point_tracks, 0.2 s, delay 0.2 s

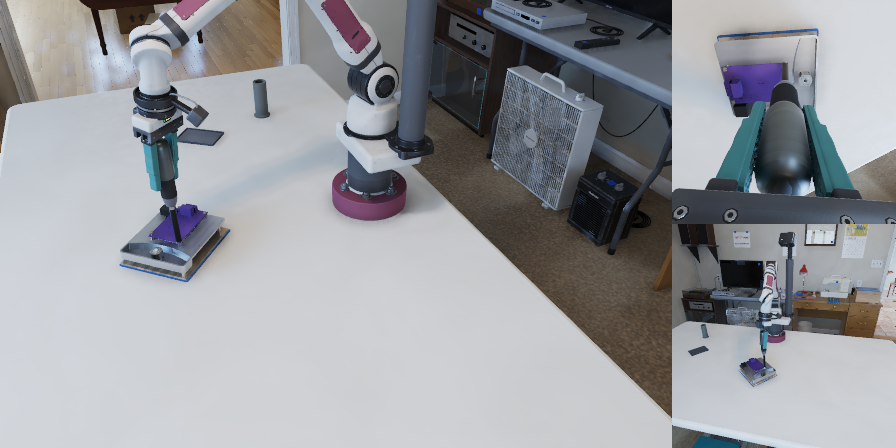R -313 -84 1025, -11 77 63, -47 52 -72, 36. Camera 721, 0 -81 -59
0: (157.2, 118.5, 0.950)
1: (173.6, 170.1, 1.045)
2: (152.7, 184.1, 1.005)

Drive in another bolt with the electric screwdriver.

0: (157.2, 119.2, 0.950)
1: (170.8, 172.7, 1.039)
2: (155.7, 182.8, 1.011)
